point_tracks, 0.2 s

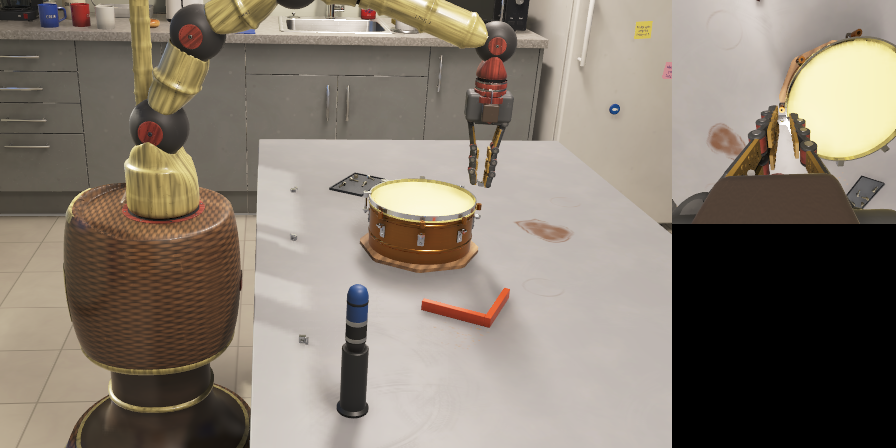R 306 -103 1609, -3 92 39, -100 -6 6, 16. Base. Camera 694, 3 -92 -39
0: (486.0, 119.2, 1.562)
1: (488.2, 174.9, 1.608)
2: (471.2, 173.9, 1.610)
base: (0.000, 0.000, 0.000)

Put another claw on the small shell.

0: (487.9, 125.7, 1.565)
1: (486.8, 180.9, 1.611)
2: (477.2, 180.4, 1.613)
